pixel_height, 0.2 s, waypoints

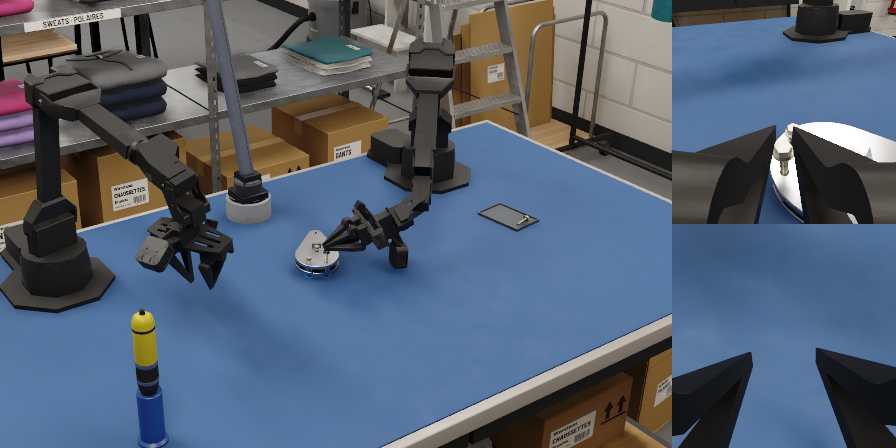R -225 878 1519, 9 98 16, 86 1 -51, 40. L -3 951 1786, -89 37 -27, -26 8 96, 10. Camera 1016, 0 45 89, 100 -1 0

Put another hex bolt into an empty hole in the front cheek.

R199280138 L329247061500500500496
